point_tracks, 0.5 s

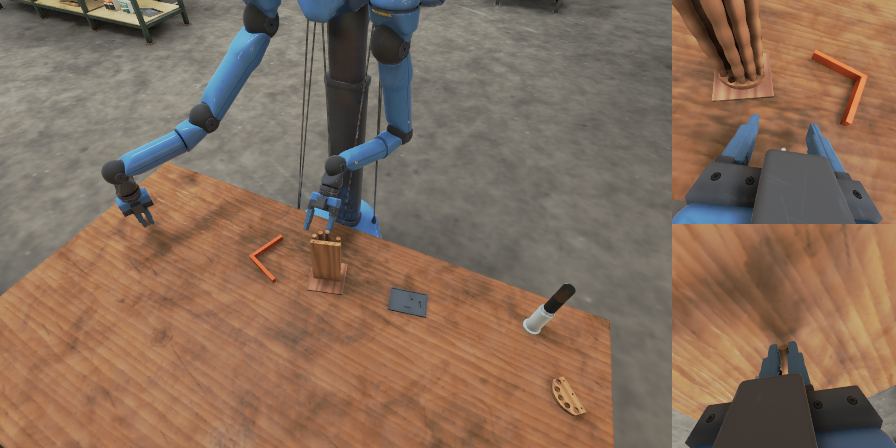R -666 -10 1220, 1 66 75, -81 45 -38, 14. L -64 21 1174, -29 95 9, -91 -30 30, 68. Base. Camera 1724, -1 -65 -76
0: (130.7, 195.8, 1.130)
1: (151.2, 218.1, 1.227)
2: (141.3, 222.4, 1.214)
10: (326.1, 195.3, 1.163)
11: (304.6, 225.3, 1.187)
12: (327.7, 233.2, 1.161)
base: (0.000, 0.000, 0.000)

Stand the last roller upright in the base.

0: (134.5, 181.7, 1.117)
1: (153.7, 209.4, 1.198)
2: (147.6, 211.6, 1.192)
10: (311.0, 186.3, 1.136)
11: (289.9, 215.2, 1.179)
12: (311.2, 225.0, 1.147)
